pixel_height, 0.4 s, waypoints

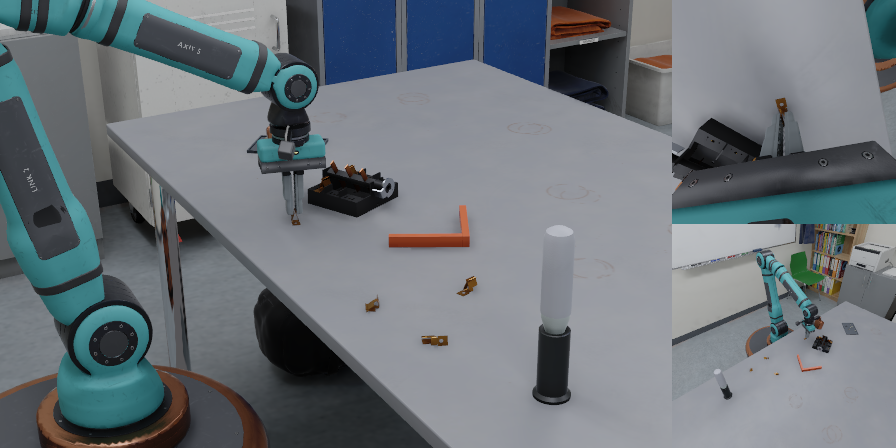R -98 738 1793, 0 100 0, -98 0 -19, 5. Base. Camera 764, -1 40 92, 100 3 0

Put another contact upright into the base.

R293205026500500500497
